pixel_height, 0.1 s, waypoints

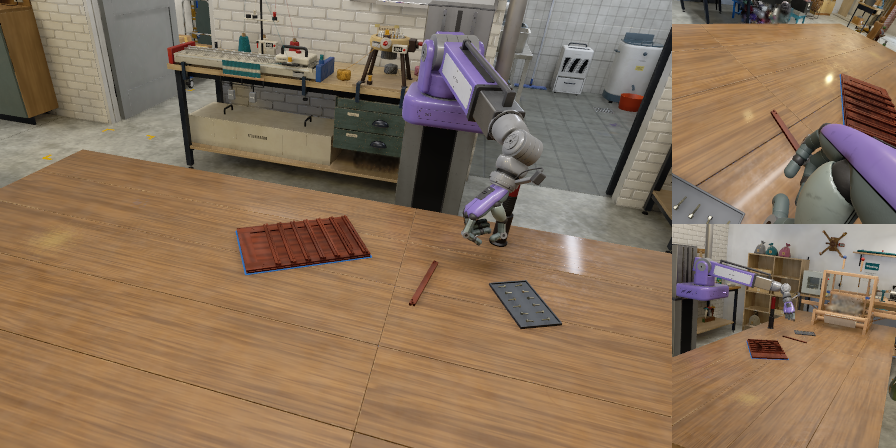R 373 564 872, 22 93 -28, -97 18 -16, 5, tips 17 30 104, 18 65 105, 6 36 87, -8 32 78, -18 32 70. Base. Camera 663, 3 52 86, 100 -5 0

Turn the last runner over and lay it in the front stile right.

R473246098499517501499t501501500i500500500m500501500r500500500l500500500 B500500500
